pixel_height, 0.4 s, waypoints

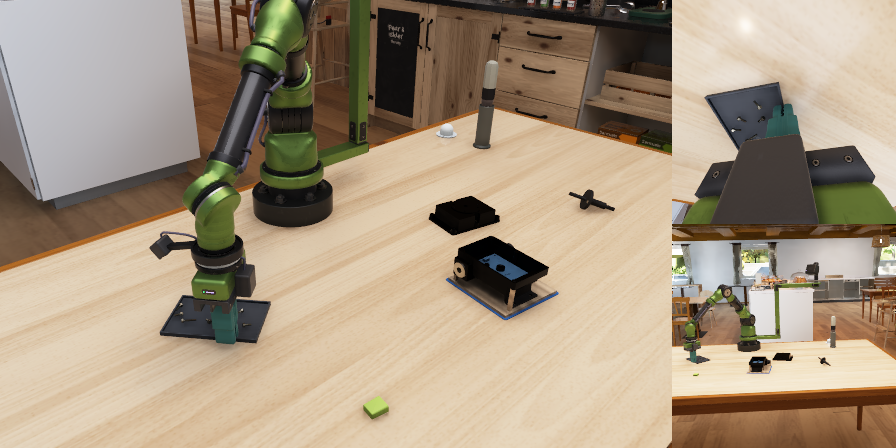R -161 538 655, -1 100 1, -12 1 -99, 3. Camera 553, 0 48 88, 100 0 0

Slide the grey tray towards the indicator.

R253348015499501499498
